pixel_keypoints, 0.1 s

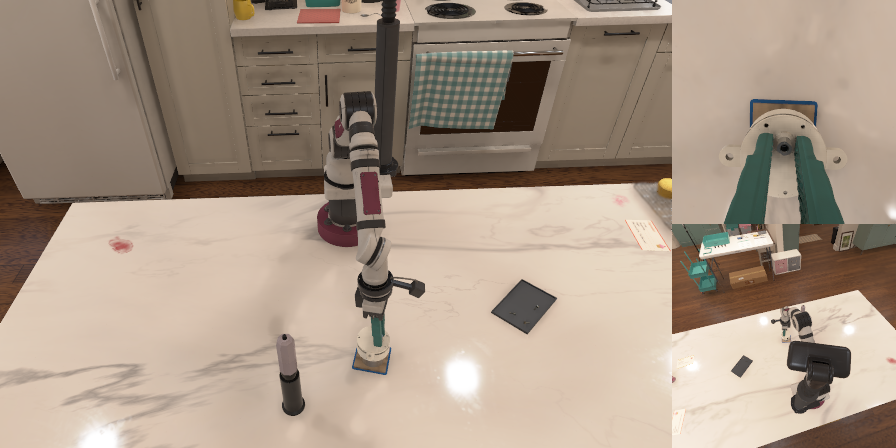R 92 239 1085, 10 78 62, -27 62 -74, 17. Camera 964, -2 -77 -64

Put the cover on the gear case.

R539608502543660496540672508
